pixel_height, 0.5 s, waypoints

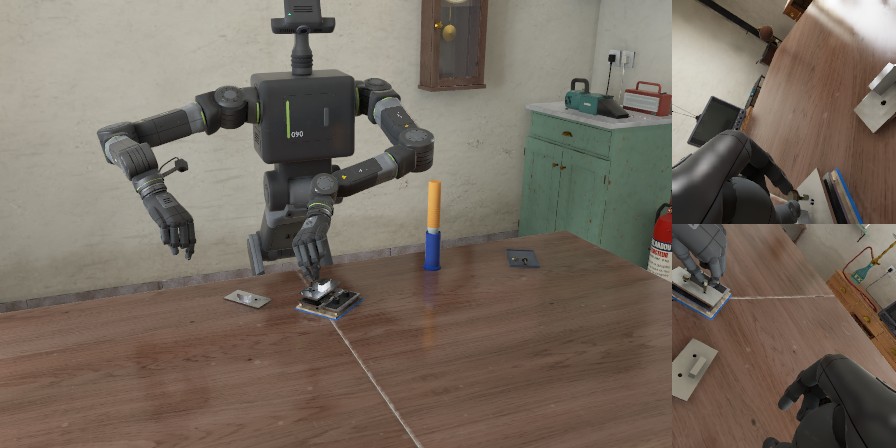R -356 519 1317, 1 100 0, 76 -1 -65, 18, tips 15 24 125, 15 69 125, 6 44 74, -9 40 66, -21 39 60. L -64 598 1353, 20 90 -38, 50 24 84, 0, tips 15 -37 124, 16 -59 125, 7 -44 69, -10 -41 61, -21 -40 55. Base. Camera 671, -1 33 94, 100 2 0

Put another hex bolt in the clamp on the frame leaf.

R180251152500500500501t500500500i500500500m500500499l500500499 L313276067493498495501t501496498i500504499m500500500r500500501l500500501 B500500500
